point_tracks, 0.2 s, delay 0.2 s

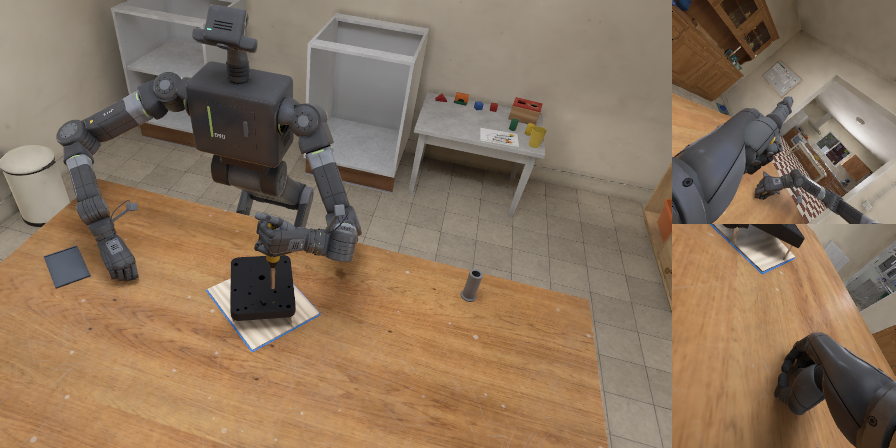R -612 156 1501, -7 76 65, 68 51 -52, 0, tips 18 38 107, 19 55 108, 7 43 74, -10 40 66, -21 39 59. L -195 -14 1205, -82 -48 30, 50 -37 78, 0, tips 66 -95 79, 21 -34 65, 6 -30 59, -11 -27 54, -29 -43 71. Base. Camera 1126, 7 -76 -65
0: (120.2, 246.0, 1.423)
1: (126.9, 273.7, 1.506)
2: (130.1, 277.5, 1.495)
3: (0.018, 0.038, 0.107)
4: (0.019, 0.055, 0.108)
5: (0.007, 0.043, 0.074)
6: (-0.010, 0.040, 0.066)
7: (-0.021, 0.039, 0.059)
10: (293.1, 242.2, 1.170)
11: (255.4, 215.6, 1.213)
12: (250.2, 218.7, 1.197)
13: (0.066, -0.095, 0.079)
14: (0.021, -0.034, 0.065)
15: (0.006, -0.030, 0.059)
16: (-0.011, -0.027, 0.054)
17: (-0.029, -0.043, 0.071)
base: (0.000, 0.000, 0.000)

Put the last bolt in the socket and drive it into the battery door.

0: (120.3, 246.1, 1.424)
1: (127.0, 273.7, 1.507)
2: (130.2, 277.5, 1.496)
3: (0.018, 0.042, 0.107)
4: (0.019, 0.051, 0.108)
10: (293.1, 241.6, 1.169)
11: (255.4, 215.3, 1.213)
12: (250.0, 218.4, 1.197)
13: (0.064, -0.096, 0.079)
14: (0.021, -0.035, 0.062)
15: (0.005, -0.033, 0.058)
16: (-0.011, -0.028, 0.051)
17: (-0.029, -0.043, 0.070)
